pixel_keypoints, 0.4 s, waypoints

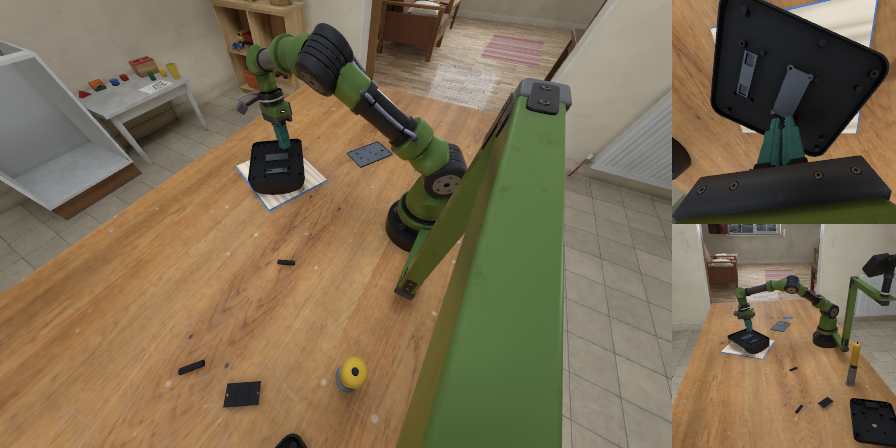R -166 -261 726, 11 70 70, -64 -49 59, 6. Camera 537, 0 -59 -81

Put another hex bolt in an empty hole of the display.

R414327474432383499430380491
